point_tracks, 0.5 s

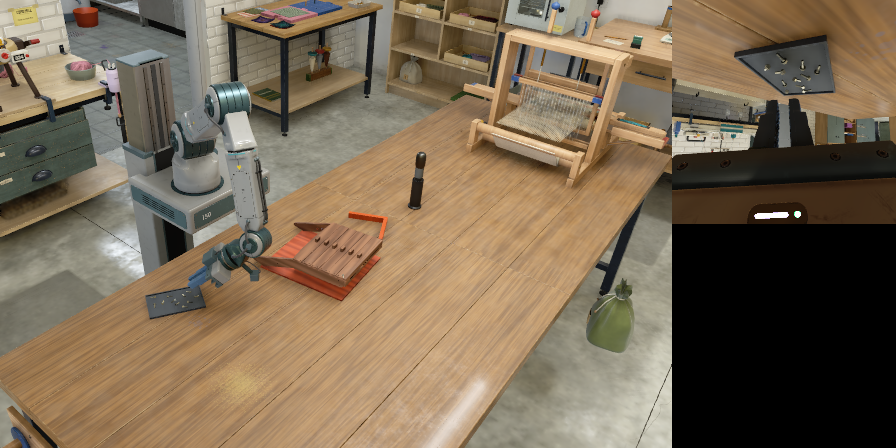R -383 154 1615, -80 49 36, 6 65 -76, 10. Base. Camera 1863, 4 -83 -55
0: (225.2, 259.4, 1.572)
1: (193.3, 276.3, 1.626)
2: (192.0, 284.3, 1.604)
base: (0.000, 0.000, 0.000)

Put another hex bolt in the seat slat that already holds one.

0: (204.5, 270.3, 1.589)
1: (168.5, 282.2, 1.632)
2: (166.9, 290.5, 1.610)
